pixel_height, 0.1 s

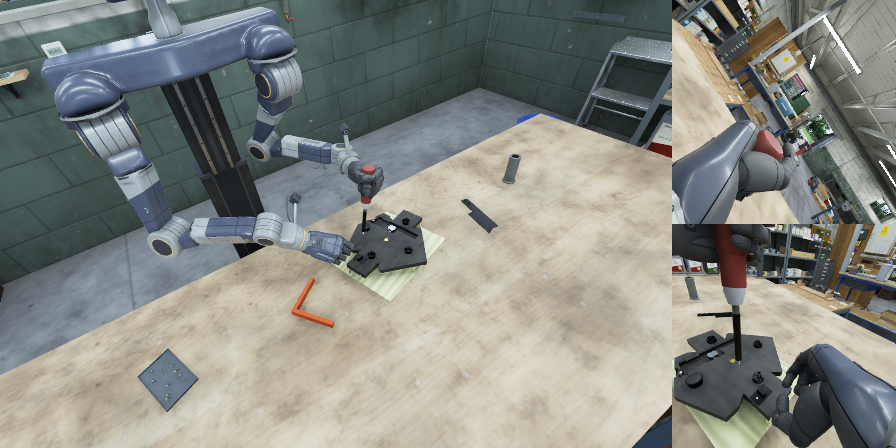R -67 693 629, 30 86 41, 91 -13 -38, 1, tips 17 35 106, 18 59 108, 6 43 74, -10 41 66, -22 39 59. L 6 489 640, -27 -13 -95, -96 1 27, 0, tips 36 -63 103, 19 -34 73, 5 -33 73, -9 -29 69, -20 -28 67. Base. Camera 829, -8 68 73, 99 12 0

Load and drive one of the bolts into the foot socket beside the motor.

R356243130485489507499t500500500i500500500m500500500r500500500l500500500 L377182331501493496501t497490494i501492481m499490479r498487480l498489479 B500500500
